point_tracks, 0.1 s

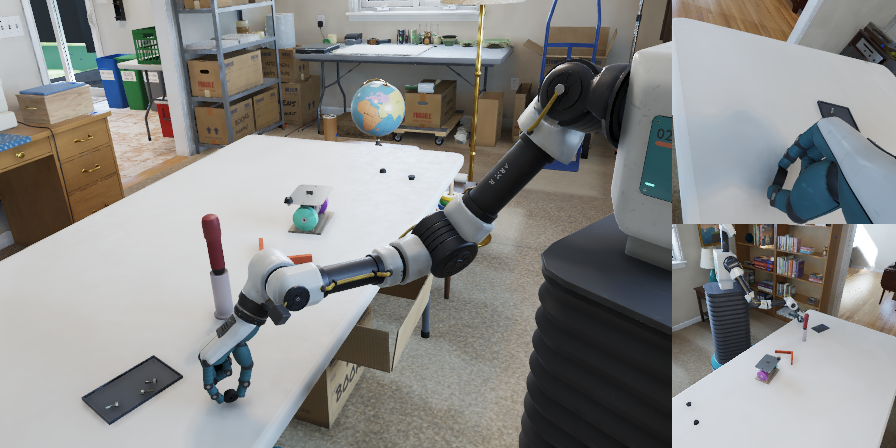R -182 292 941, 8 95 31, -93 19 -31, 9, tips 15 30 124, 15 64 125, 7 45 63, -10 43 56, -22 42 51. Base. Camera 682, -4 -90 -43
0: (218.7, 330.6, 0.903)
1: (237.5, 389.8, 0.946)
2: (220.7, 394.6, 0.936)
3: (0.015, 0.030, 0.124)
4: (0.015, 0.064, 0.125)
5: (0.007, 0.045, 0.063)
6: (-0.010, 0.043, 0.056)
7: (-0.022, 0.042, 0.051)
base: (0.000, 0.000, 0.000)

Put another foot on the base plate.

0: (220.7, 338.2, 0.882)
1: (234.6, 390.3, 0.943)
2: (223.1, 393.6, 0.937)
3: (0.017, 0.040, 0.121)
4: (0.017, 0.054, 0.123)
5: (0.007, 0.044, 0.064)
6: (-0.010, 0.042, 0.056)
7: (-0.021, 0.042, 0.051)
